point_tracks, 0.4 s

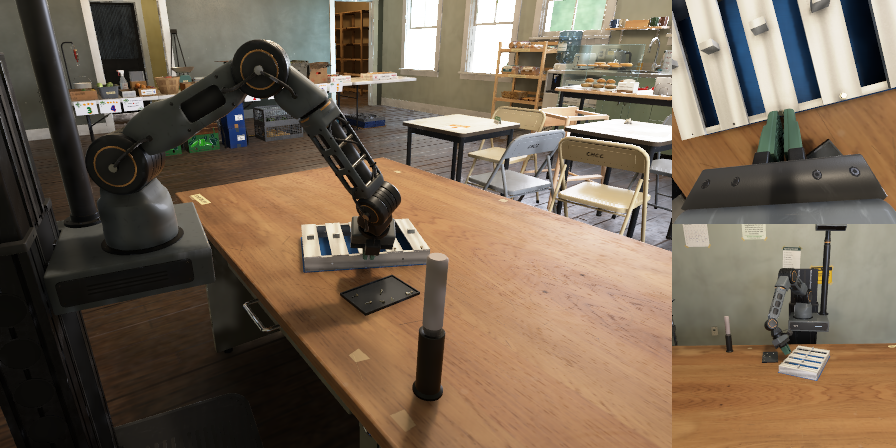R 78 63 1051, -4 56 83, 100 4 2, 6. Base. Camera 514, -2 -92 -38
0: (373.6, 221.1, 0.952)
1: (362.4, 249.3, 1.051)
2: (373.1, 249.8, 1.052)
base: (0.000, 0.000, 0.000)

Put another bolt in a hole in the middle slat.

0: (373.3, 222.4, 0.954)
1: (363.3, 250.6, 1.052)
2: (371.6, 250.9, 1.053)
